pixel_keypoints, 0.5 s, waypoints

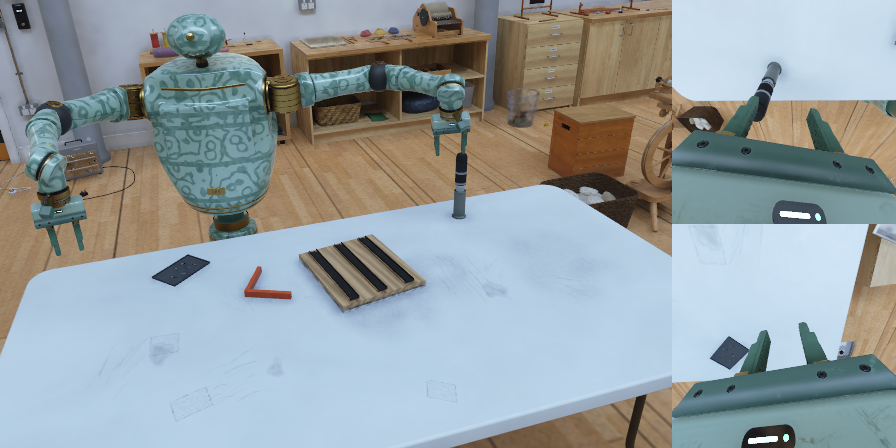R -647 57 1393, 4 89 45, -90 22 -36, 41. L 356 -230 1786, 12 76 64, -99 8 8, 68. Base. Camera 893, -5 -89 -46

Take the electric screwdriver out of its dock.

R222466500 L626333535611381539639382531 B500500500
